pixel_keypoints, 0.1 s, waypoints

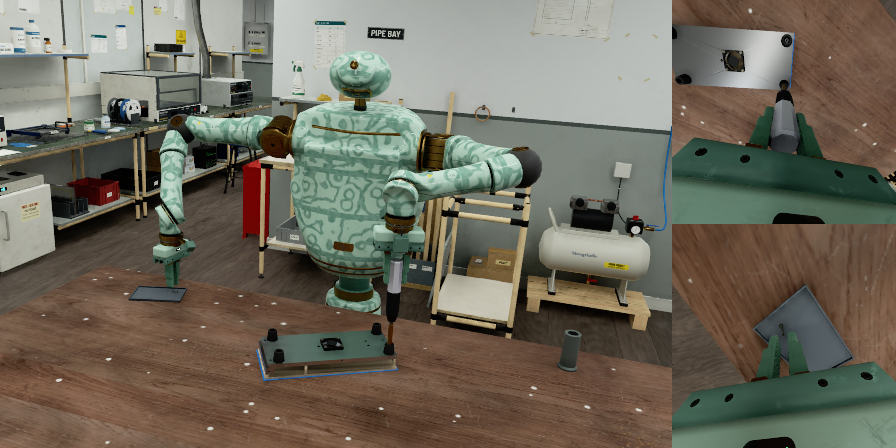R -485 172 1833, -5 96 28, -43 24 -87, 12. L 137 125 1430, -5 96 29, 100 3 8, 29. Base. Camera 1515, 5 -96 -29

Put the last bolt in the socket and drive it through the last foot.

R337529499340582500333588500 L562507500566581500549580501 B500500500
